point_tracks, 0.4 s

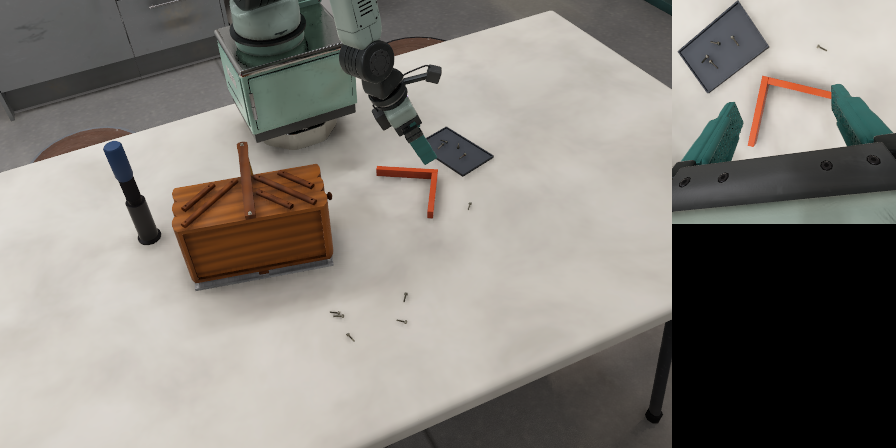R 163 -164 1253, 50 54 68, 22 68 -70, 94. Camera 920, -8 -71 -70
0: (391.7, 98.0, 1.172)
1: (409.8, 122.6, 1.293)
2: (427.8, 157.0, 1.214)

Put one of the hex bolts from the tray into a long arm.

0: (411.2, 102.5, 1.238)
1: (423.3, 117.8, 1.364)
2: (455.2, 145.5, 1.290)
